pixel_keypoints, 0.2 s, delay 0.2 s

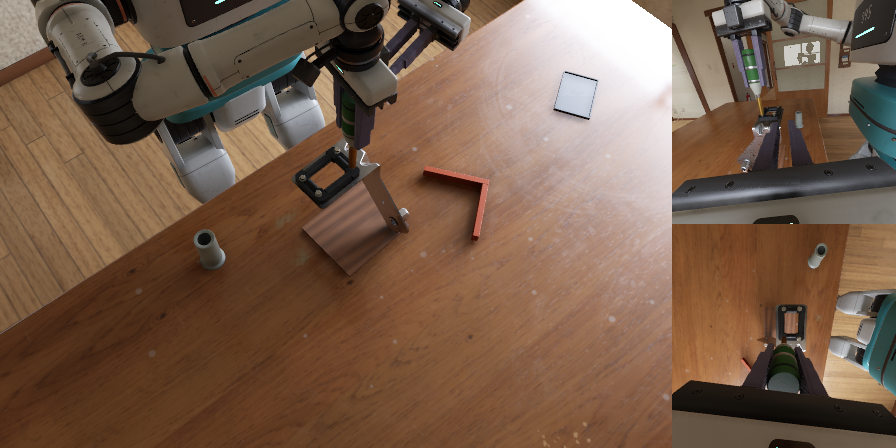R 26 -144 935, 0 45 89, -55 -74 38, 38. L 83 -269 1071, -65 73 -19, -75 -60 27, 17. Base. Camera 1828, 0 -46 -89

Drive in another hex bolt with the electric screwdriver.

R518284506525377507508345503 L588202500 B500500500
